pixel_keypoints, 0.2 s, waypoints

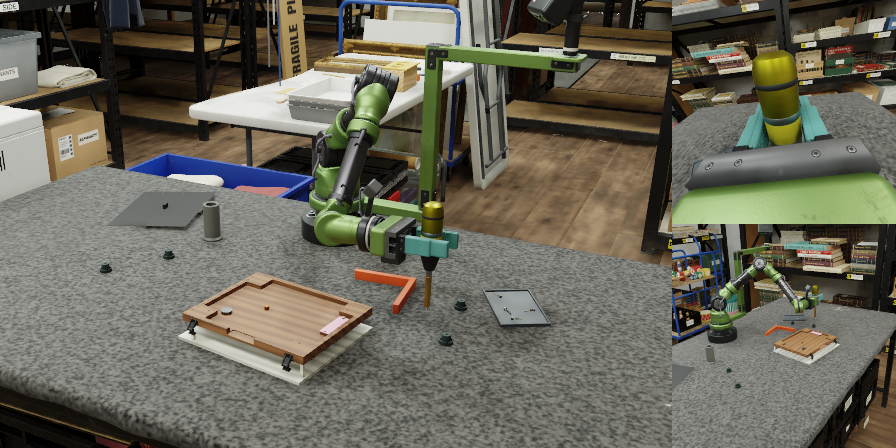R 187 35 1365, 90 14 -42, -44 26 -86, 42. Camera 731, 1 -93 -36

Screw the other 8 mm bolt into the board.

R508514490577523487567536493
